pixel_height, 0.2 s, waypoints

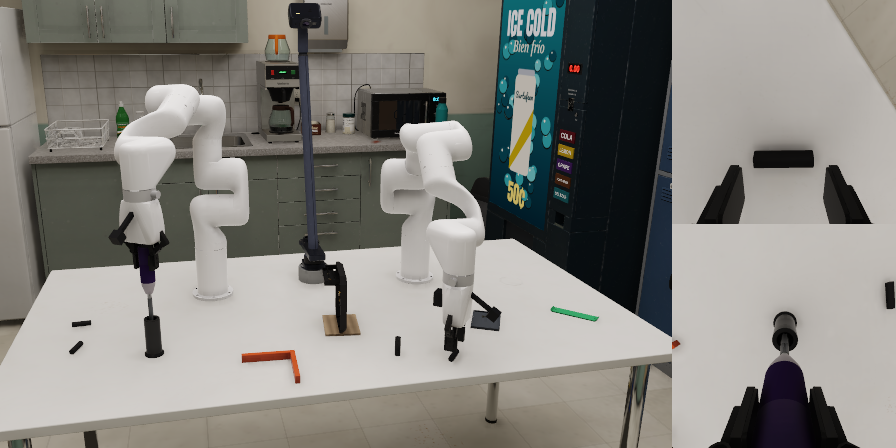R -458 529 1500, 1 100 0, -93 1 36, 35. L 298 730 1489, 0 100 0, -45 0 -89, 56. Camera 785, 0 28 96, 100 0 0

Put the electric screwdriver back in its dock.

R146270224500500500465
